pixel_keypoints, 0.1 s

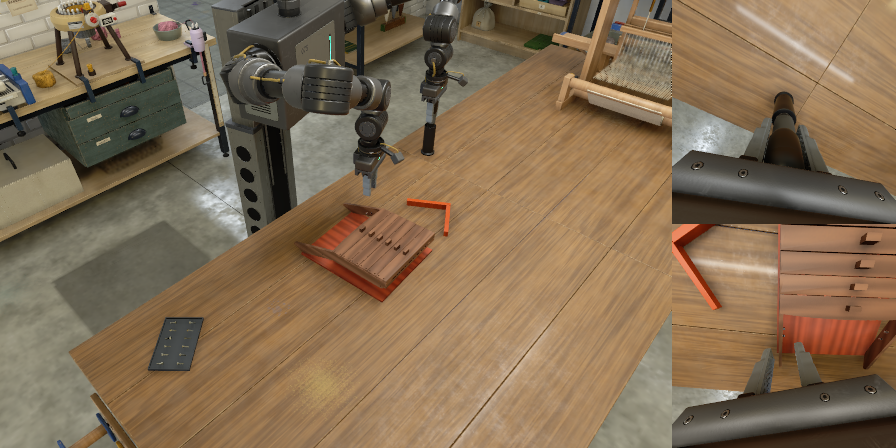R 95 -102 1431, 2 75 66, -42 61 -67, 30. L 319 -362 1699, 2 75 66, -48 59 -65, 35. Base. Camera 1008, -3 -75 -66

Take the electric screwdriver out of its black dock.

R534391500 L599279493592335495597326491 B500500500
